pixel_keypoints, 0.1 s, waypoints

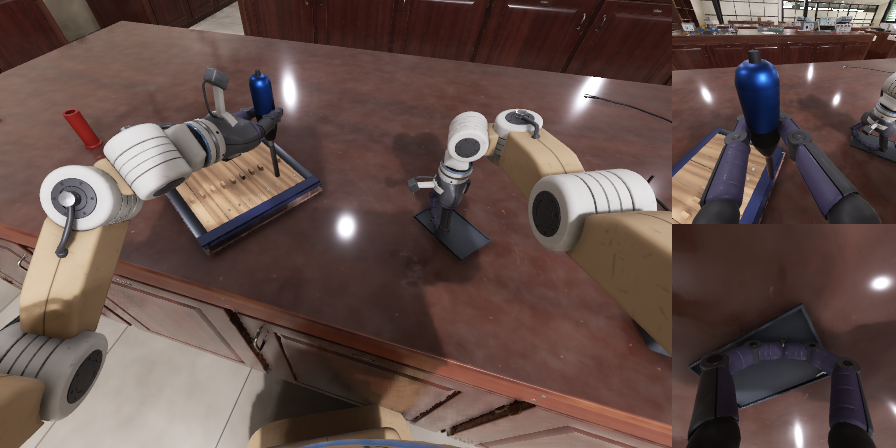R 232 -4 709, 0 64 77, -2 -77 64, 0, tips 0 -9 125, 0 6 126. L -98 -188 513, 49 -50 71, 87 34 -36, 13, tips 0 -9 150, 0 -39 157. Base. Head -8 50. Camera 538, 0 -64 -77

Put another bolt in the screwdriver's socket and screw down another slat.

R611443504597503503595493503t500512495i500481488 L390364499447337504438334495t506451458i494565482 B500500500 E503500
